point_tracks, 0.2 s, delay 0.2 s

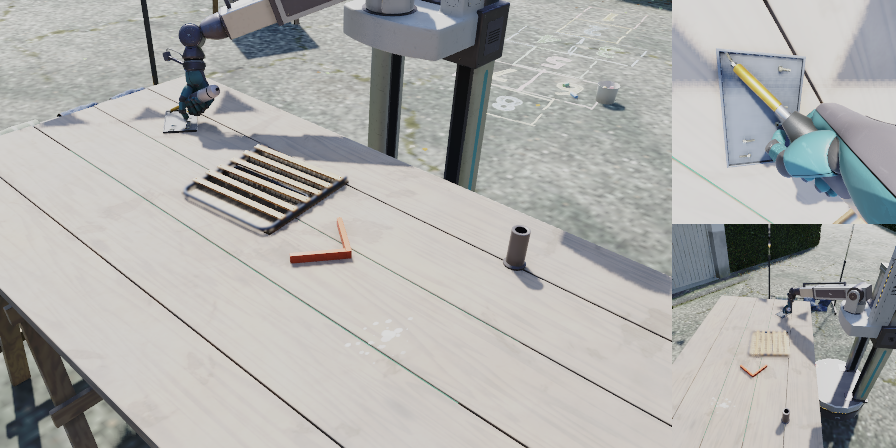R -433 -308 1903, -29 89 -35, 43 45 78, 0, tips 36 65 101, 19 32 73, 6 29 74, -8 26 69, -21 27 70. Base. Camera 853, 1 -83 -56
0: (200.3, 82.6, 1.945)
1: (183.0, 114.3, 1.895)
2: (187.2, 118.3, 1.910)
3: (0.036, 0.065, 0.101)
4: (0.019, 0.032, 0.073)
5: (0.006, 0.029, 0.074)
6: (-0.008, 0.026, 0.069)
7: (-0.021, 0.027, 0.070)
base: (0.000, 0.000, 0.000)

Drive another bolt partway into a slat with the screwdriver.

0: (199.2, 83.2, 1.948)
1: (182.2, 115.2, 1.898)
2: (186.4, 119.1, 1.914)
3: (0.035, 0.069, 0.100)
4: (0.019, 0.032, 0.065)
5: (0.005, 0.029, 0.073)
6: (-0.007, 0.029, 0.051)
7: (-0.018, 0.028, 0.047)
